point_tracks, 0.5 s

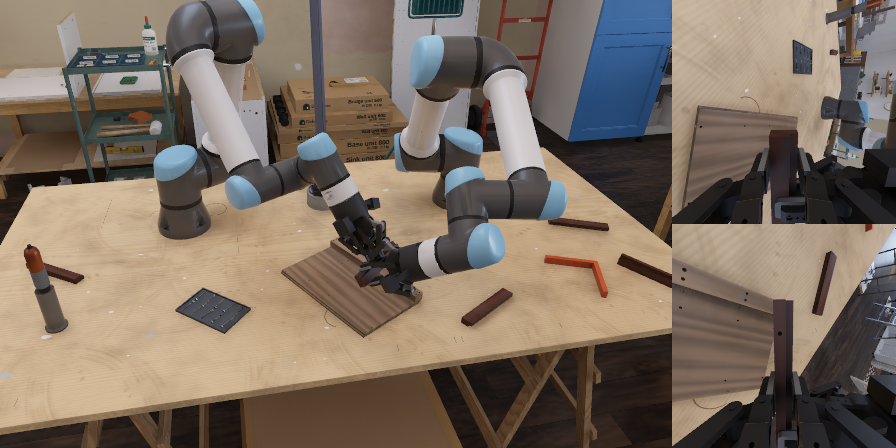R 88 74 1221, 48 86 17, 69 -25 -67, 15. L 80 106 1173, -70 24 68, -47 -87 -17, 28. Camera 1615, 1 -85 -53
0: (349.0, 209.4, 1.200)
1: (368.5, 257.5, 1.233)
2: (380.1, 254.3, 1.209)
10: (416.6, 261.2, 1.092)
11: (367.0, 262.6, 1.169)
12: (377.2, 281.6, 1.177)

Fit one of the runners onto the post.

0: (348.9, 209.6, 1.200)
1: (370.9, 257.0, 1.228)
2: (377.5, 255.1, 1.214)
10: (416.6, 261.4, 1.090)
11: (365.5, 259.3, 1.167)
12: (379.1, 284.8, 1.177)
